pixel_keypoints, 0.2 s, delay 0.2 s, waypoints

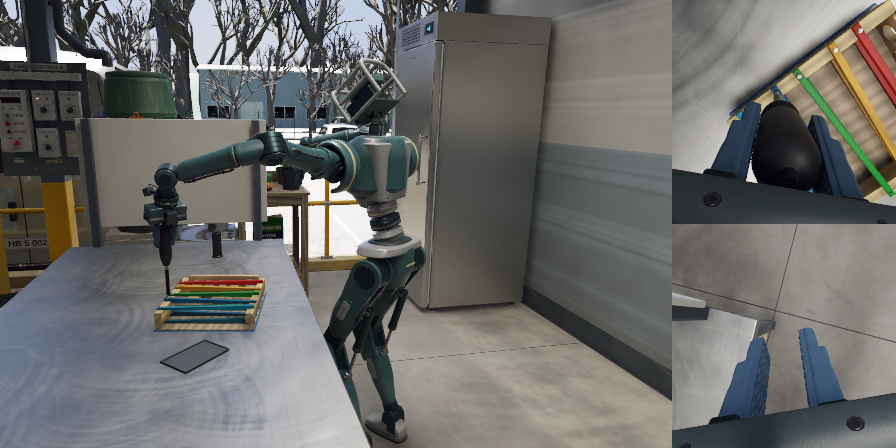R -191 -204 2416, -24 83 50, 78 -15 61, 24. L -511 53 1455, -18 90 39, 74 -14 66, 36. Base. Camera 1387, 1 -97 -22

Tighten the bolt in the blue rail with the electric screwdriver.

R466404500457438500464436500 L329470502332524494325525510
